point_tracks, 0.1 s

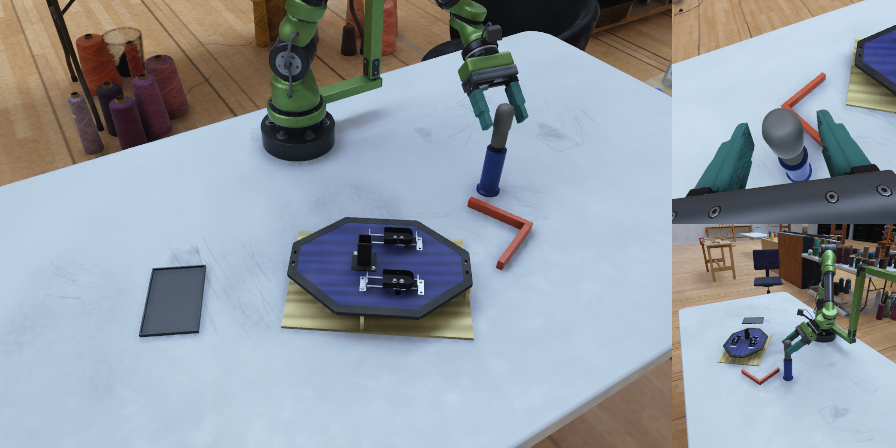R 316 -199 1082, 27 95 -18, -95 23 -23, 64. Camera 768, -1 -73 -68
0: (482.7, 60.4, 1.104)
1: (522.2, 113.3, 1.092)
2: (482.9, 121.6, 1.073)

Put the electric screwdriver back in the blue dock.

0: (482.5, 60.5, 1.104)
1: (522.0, 113.4, 1.092)
2: (482.8, 121.6, 1.073)
